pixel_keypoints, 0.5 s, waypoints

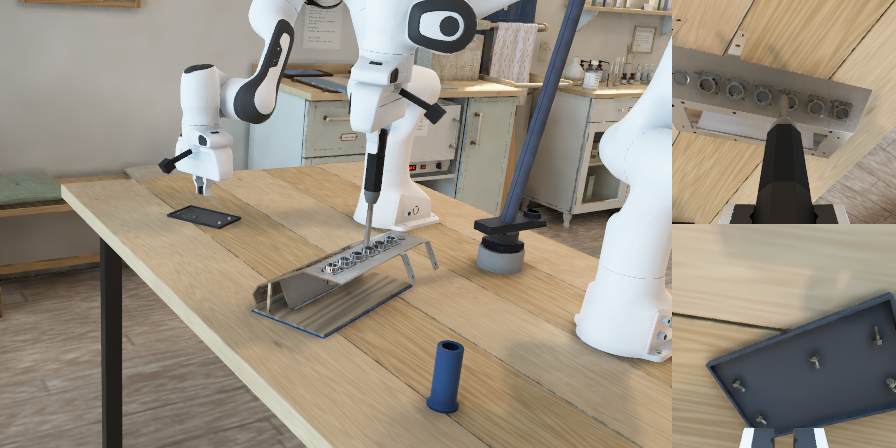R -311 -81 1828, 0 97 24, -65 -19 74, 10. L 71 -137 1326, -9 94 31, -36 26 -90, 28. Camera 595, 8 -95 -31

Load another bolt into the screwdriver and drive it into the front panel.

R364397512369473517356468514 L548272500539379509542376490
